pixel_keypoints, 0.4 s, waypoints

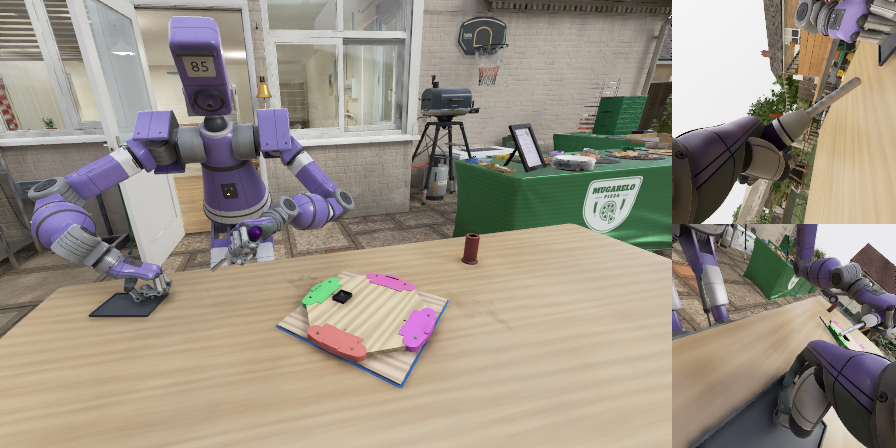R -484 201 813, 10 94 33, 92 -22 33, 1, tips 18 35 106, 18 59 108, 6 43 74, -10 40 66. L -205 92 692, 15 79 -59, 70 34 63, 0, tips 35 -64 102, 20 -37 68, 6 -36 68, -9 -33 62. Base. Camera 464, -3 -93 -36

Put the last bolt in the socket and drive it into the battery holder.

R305552501312614499325609502t500499500i500499500m500500500r500500500 L410496499413560500405557500t499499499i500493490m500490491r499489492 B500500500
